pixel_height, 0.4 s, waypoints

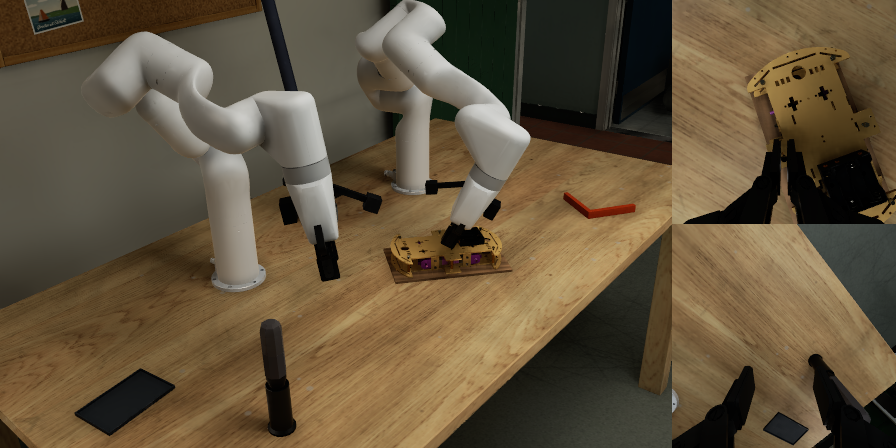R -46 569 1043, 15 99 -7, 4 -7 -100, 62. L 215 721 1402, -44 89 10, 23 0 97, 6. Camera 815, -3 44 90, 100 6 0

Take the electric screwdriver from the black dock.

R285272269507500514500 L451238087500500500494
